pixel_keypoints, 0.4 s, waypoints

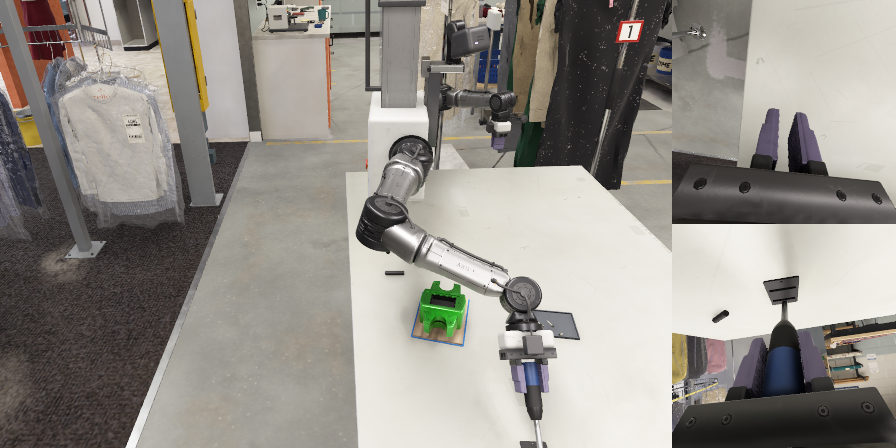R 377 313 976, 2 96 -28, 100 -3 -1, 31. L 633 -310 1985, 4 86 51, 7 51 -86, 14. Base. Camera 878, -3 -86 -50

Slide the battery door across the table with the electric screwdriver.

R684638508685730515696730515 L663337500
